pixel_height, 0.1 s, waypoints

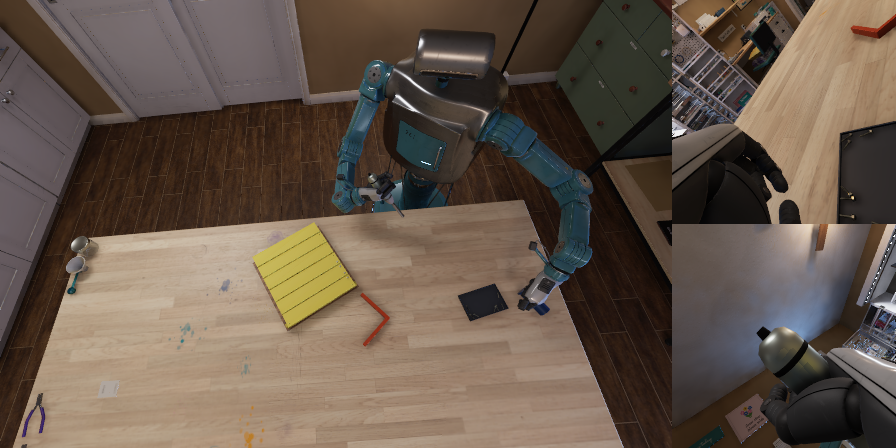R 146 847 605, 79 -38 49, 30 -46 -83, 0, tips 35 64 103, 20 37 69, 5 37 68. L 548 1048 237, -3 100 -5, 55 6 84, 3, tips 17 -33 107, 18 -60 108, 6 -43 74. Base. Camera 1157, -5 89 45, 100 6 0

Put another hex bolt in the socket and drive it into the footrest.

R394174310501501501500t499501499i502508488m500510489 L515301098501501500499t500500500i500500500m500500500 B500500500
